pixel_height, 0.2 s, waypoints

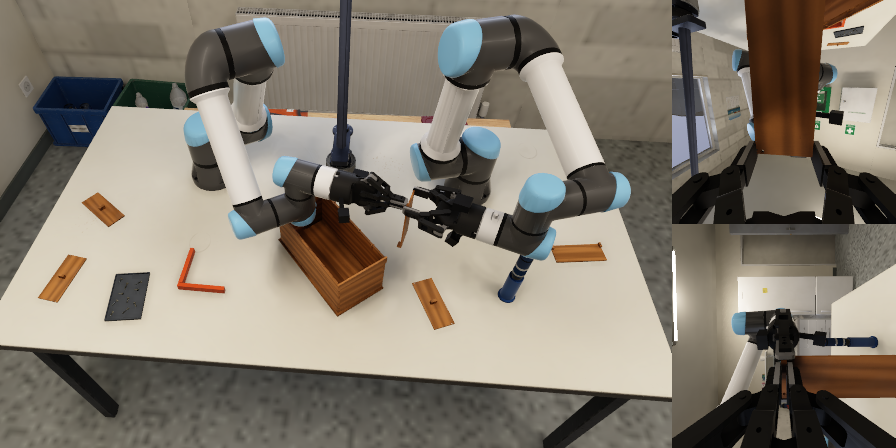R 141 846 744, 94 -1 -35, 1 100 0, 5. L 188 846 741, -90 4 44, -44 0 -90, 59. Camera 1197, 0 78 63, 100 0 0

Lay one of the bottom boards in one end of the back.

R395200352500500500495 L416202350500500500515
